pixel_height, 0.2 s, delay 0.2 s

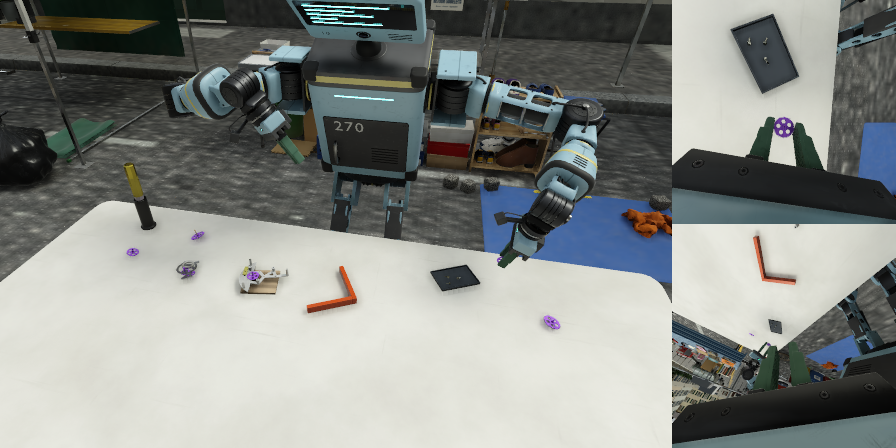R -99 476 935, 59 80 -13, -37 41 83, 15. L 445 738 854, -23 94 24, 40 -14 91, 27. Base. Camera 818, 0 59 81, 100 1 0

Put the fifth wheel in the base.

R297176291523530460500 L470250098510533533473 B500500500
